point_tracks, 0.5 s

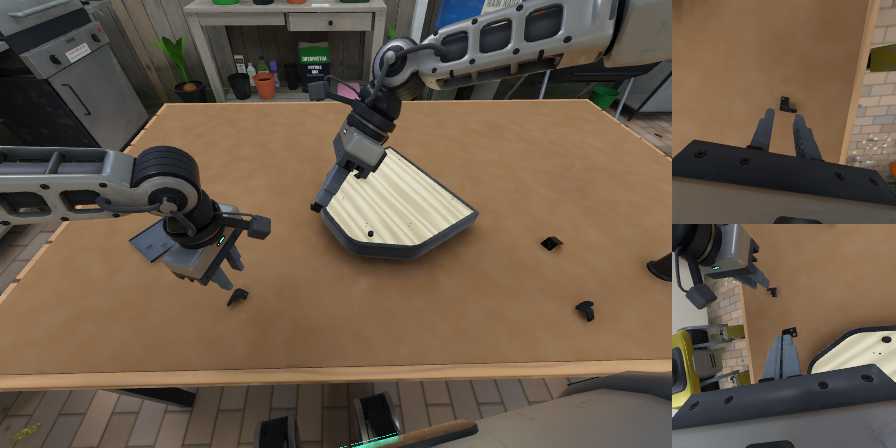R -19 -45 432, -50 75 43, -6 -53 84, 1. L -181 86 448, 2 64 77, -28 74 -61, 27. Base. Head -11 50. Camera 485, 0 -64 -77
0: (363.3, 130.6, 0.379)
1: (323.6, 198.7, 0.423)
2: (323.3, 193.1, 0.440)
10: (200.8, 230.0, 0.356)
11: (222.3, 285.2, 0.434)
12: (236.8, 261.5, 0.462)
base: (0.000, 0.000, 0.000)
head: (-0.196, 0.873)

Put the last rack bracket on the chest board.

0: (382.6, 125.8, 0.378)
1: (346.2, 193.8, 0.437)
2: (352.7, 191.8, 0.452)
10: (210.7, 242.8, 0.375)
11: (228.6, 294.0, 0.452)
12: (241.4, 270.7, 0.482)
head: (-0.199, 0.871)
